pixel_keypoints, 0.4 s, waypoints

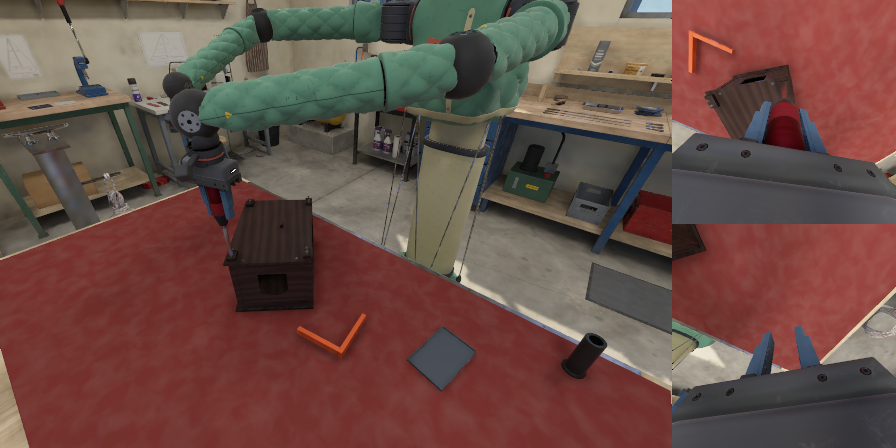R -495 -256 1068, -1 83 56, -100 4 -7, 30. L -256 -29 674, -1 82 58, -94 -20 28, 36. Base. Camera 1434, 1 -83 -56

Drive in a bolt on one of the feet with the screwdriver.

R350338500367390500352390500 L372406503381480494388482510 B500500500
